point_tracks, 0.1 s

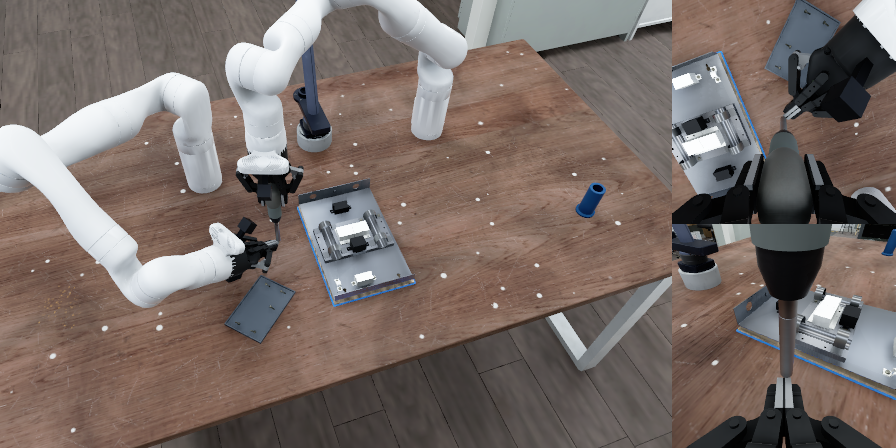R -153 52 1242, 59 -19 79, 73 54 -42, 0. L -131 -59 1134, -1 63 78, -100 -2 0, 34. Camera 1096, 1 -62 -78
0: (228.5, 258.2, 1.148)
1: (264.8, 243.3, 1.246)
2: (270.8, 248.1, 1.238)
10: (266.8, 152.5, 1.040)
11: (258.6, 194.4, 1.134)
12: (284.8, 194.8, 1.134)

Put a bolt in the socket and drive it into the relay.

0: (228.5, 258.2, 1.148)
1: (263.0, 241.8, 1.249)
2: (272.6, 249.6, 1.235)
10: (266.7, 152.1, 1.039)
11: (266.7, 194.3, 1.133)
12: (276.4, 194.4, 1.133)
